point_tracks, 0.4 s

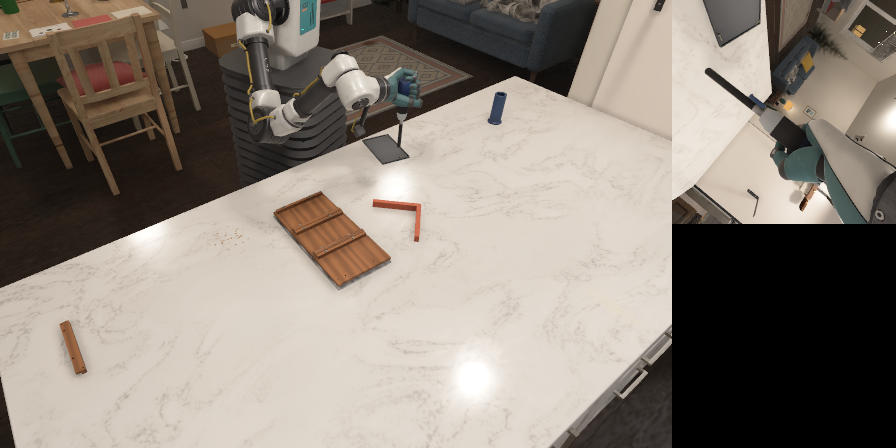R 236 -325 1190, 99 13 7, 1 -53 84, 0, tips 36 65 101, 20 36 71, 5 35 71, -9 30 67, -24 37 54. Base. Camera 832, -1 -74 -67
0: (381.2, 88.7, 1.182)
1: (428.0, 96.9, 1.182)
2: (426.8, 94.5, 1.199)
3: (0.036, 0.065, 0.101)
4: (0.020, 0.036, 0.071)
5: (0.005, 0.035, 0.071)
6: (-0.009, 0.030, 0.067)
7: (-0.024, 0.037, 0.054)
base: (0.000, 0.000, 0.000)

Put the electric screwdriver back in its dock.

0: (380.8, 88.8, 1.181)
1: (427.5, 97.2, 1.180)
2: (426.3, 94.8, 1.197)
3: (0.034, 0.072, 0.098)
4: (0.021, 0.045, 0.054)
5: (0.005, 0.045, 0.054)
6: (-0.010, 0.042, 0.049)
7: (-0.020, 0.038, 0.055)
base: (0.034, 0.124, 0.000)
